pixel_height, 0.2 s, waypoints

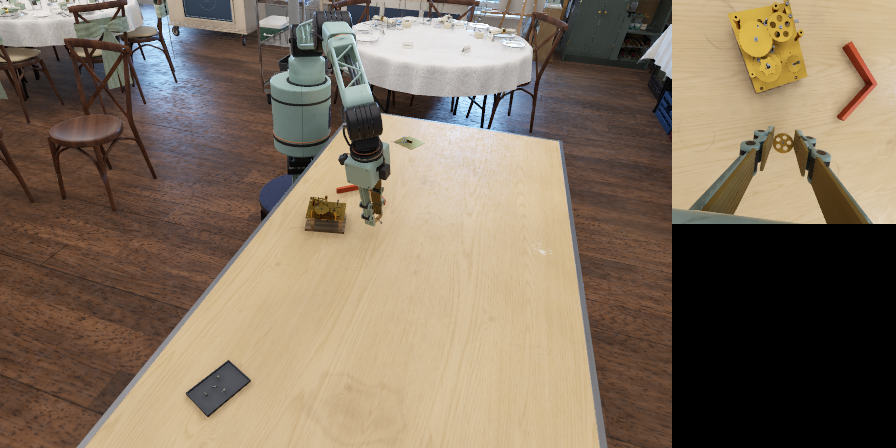R 136 793 1134, 16 97 19, 50 -24 83, 39. Base. Camera 867, 1 59 80, 100 -2 0

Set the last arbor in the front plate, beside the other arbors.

R372209086496494503490
